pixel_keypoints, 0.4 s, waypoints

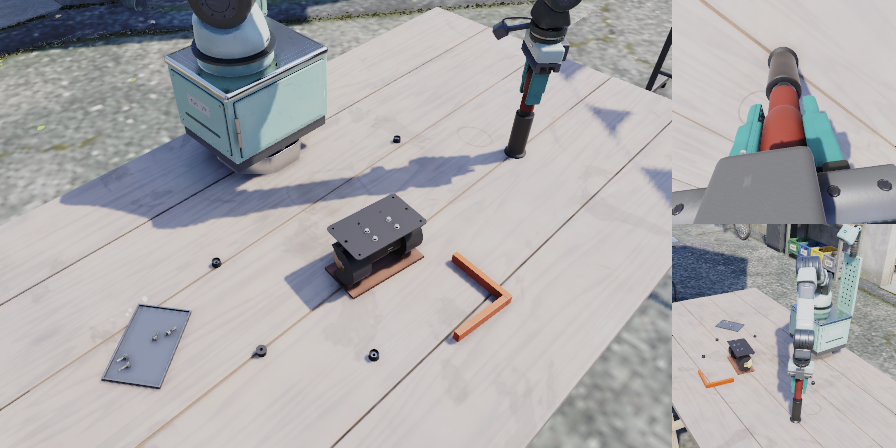R 401 -271 1195, 0 70 71, 4 71 -70, 34. Camera 814, -1 -71 -71

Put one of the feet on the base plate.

R707222500687290505697318495
